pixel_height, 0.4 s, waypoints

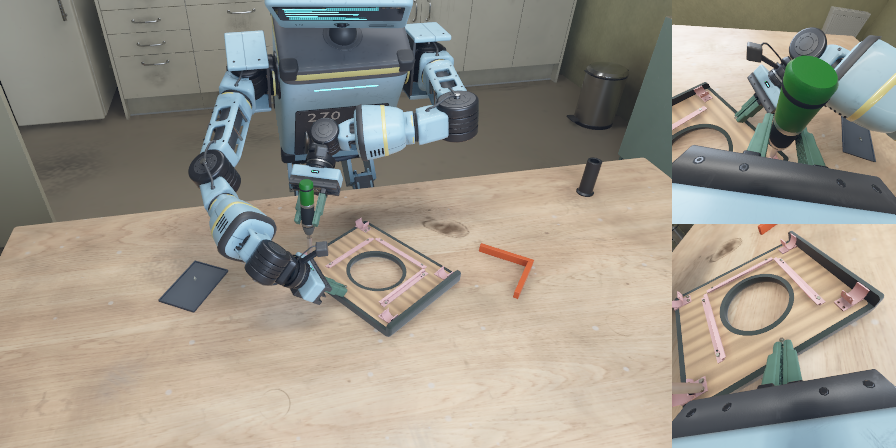R -1 840 869, 69 66 30, 40 0 -92, 2. L -73 710 960, -21 55 -81, -97 1 25, 31. Base. Camera 876, -1 60 80, 100 1 0

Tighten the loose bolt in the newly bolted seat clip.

R339291030499500501499 L306219162501500501469 B500500500
